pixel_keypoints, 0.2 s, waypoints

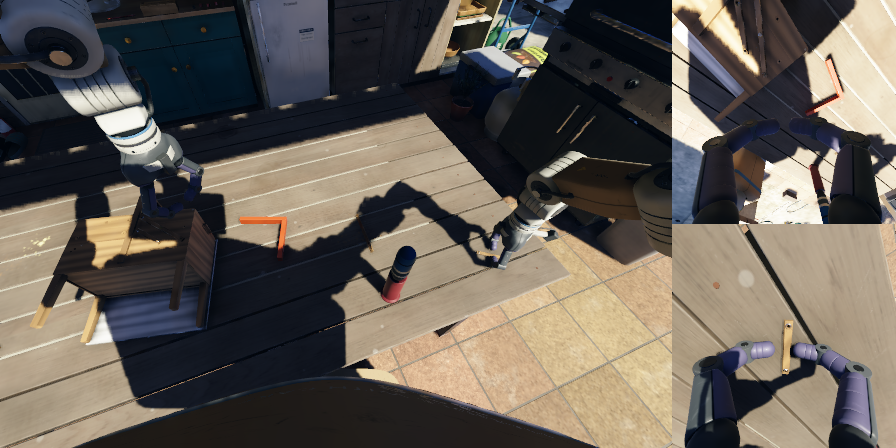R 416 82 749, 0 57 82, -27 79 -55, 19, tips 0 -18 130, 0 18 130. L -281 -35 525, 0 57 82, 46 -73 50, 9, tips 0 13 130, 0 -12 130. Base. Head 0 55. Camera 662, 0 -57 -82

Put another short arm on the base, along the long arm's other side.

R677510501653538498654554504t500500500i500500500 L315397500356461503343481498t500500500i500500500 B500500500
